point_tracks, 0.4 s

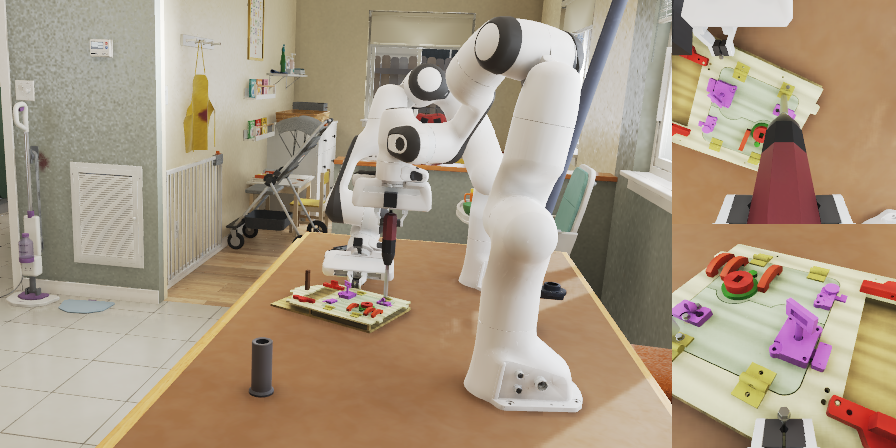R 54 164 1833, -16 66 -73, -99 -8 15, 2. L 139 -7 1700, -5 97 22, 99 8 -15, 34. Camera 590, 4 -98 -22
0: (360.4, 252.2, 1.921)
1: (358.4, 282.9, 1.831)
2: (350.7, 282.2, 1.834)
10: (392.4, 173.6, 1.674)
11: (400.0, 221.0, 1.696)
12: (378.8, 219.3, 1.704)

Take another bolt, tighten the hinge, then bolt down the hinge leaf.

0: (361.0, 248.8, 1.923)
1: (358.9, 279.3, 1.834)
2: (351.6, 278.6, 1.837)
10: (392.9, 165.5, 1.668)
11: (393.7, 212.6, 1.693)
12: (385.9, 212.0, 1.696)
